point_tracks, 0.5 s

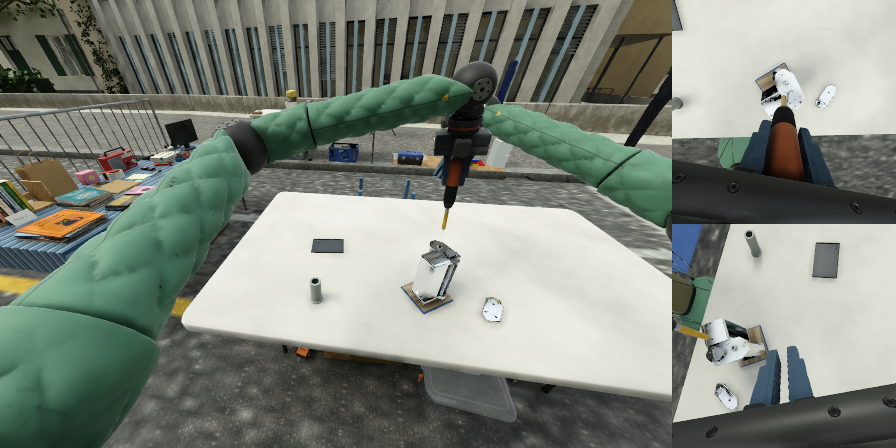R 345 -167 749, -45 81 39, -29 -54 79, 10. L 304 -114 583, 12 80 58, 94 10 -33, 29. Base. Camera 678, 0 -83 -56
0: (462.3, 138.8, 0.702)
1: (441.3, 174.6, 0.737)
2: (435.5, 171.4, 0.760)
10: (461.5, 131.1, 0.513)
11: (462.7, 179.5, 0.574)
12: (441.6, 178.9, 0.591)
base: (0.000, 0.000, 0.000)

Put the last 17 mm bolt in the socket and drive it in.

0: (462.0, 138.7, 0.702)
1: (441.0, 174.6, 0.737)
2: (435.2, 171.3, 0.760)
10: (487.2, 145.1, 0.505)
11: (474.5, 193.3, 0.571)
12: (466.2, 193.0, 0.574)
